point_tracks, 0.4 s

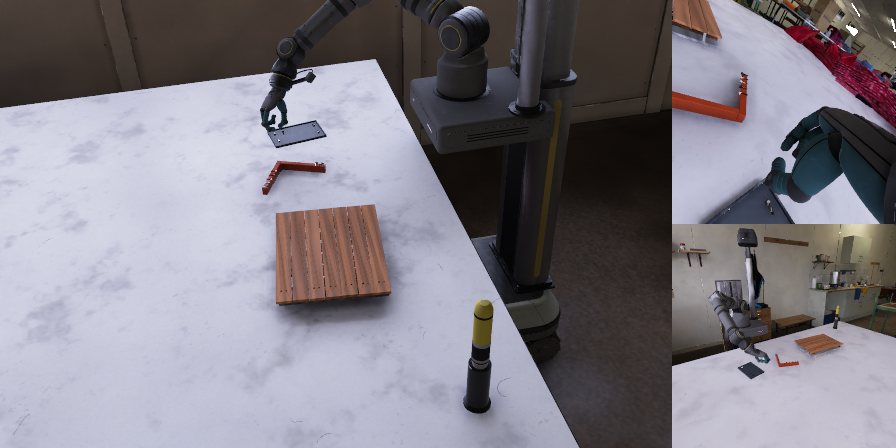R -160 -254 2019, 16 91 38, -72 37 -59, 5, tips 14 27 90, 15 52 92, 5 37 62. Base. Camera 1802, -6 -80 -59
0: (267.5, 86.1, 1.973)
1: (279.4, 128.1, 2.026)
2: (272.5, 130.8, 2.012)
3: (0.014, 0.027, 0.090)
4: (0.015, 0.052, 0.092)
5: (0.005, 0.037, 0.062)
base: (0.000, 0.000, 0.000)

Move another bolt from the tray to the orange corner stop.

0: (276.1, 75.1, 2.040)
1: (282.8, 117.4, 2.090)
2: (274.3, 118.4, 2.082)
5: (0.005, 0.036, 0.062)
